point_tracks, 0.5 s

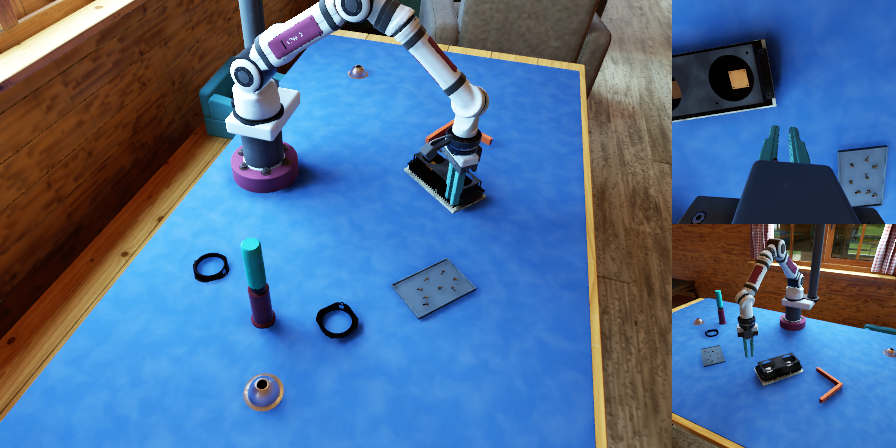R 263 -62 1112, 3 70 71, 30 67 -67, 12. Camera 814, 0 -71 -71
0: (459.5, 152.7, 1.026)
1: (448.2, 190.9, 1.123)
2: (454.8, 200.0, 1.101)

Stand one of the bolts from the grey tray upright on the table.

0: (460.0, 199.8, 0.956)
1: (451.8, 236.1, 1.052)
2: (455.6, 247.4, 1.029)
